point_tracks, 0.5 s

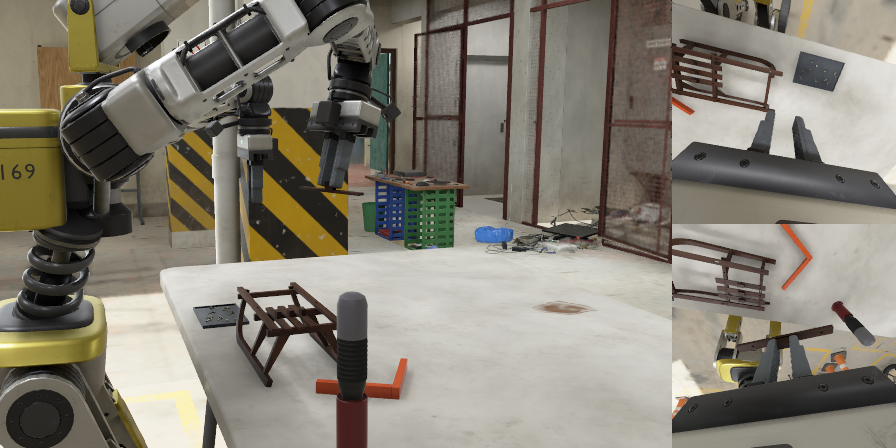R -8 -69 1123, -21 98 -5, 69 11 -71, 17. L -161 -57 1430, 0 99 16, -32 -15 94, 26. Base. Camera 447, 0 -99 -16
0: (345.7, 104.0, 1.129)
1: (321.8, 177.7, 1.136)
2: (338.0, 179.3, 1.110)
10: (253.1, 133.6, 1.411)
11: (251.6, 193.2, 1.451)
12: (256.6, 195.8, 1.408)
base: (0.000, 0.000, 0.000)

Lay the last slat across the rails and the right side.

0: (334.9, 153.6, 1.211)
1: (314.3, 221.9, 1.222)
2: (320.0, 223.6, 1.205)
10: (253.2, 133.5, 1.410)
11: (251.7, 193.2, 1.451)
12: (256.6, 195.8, 1.408)
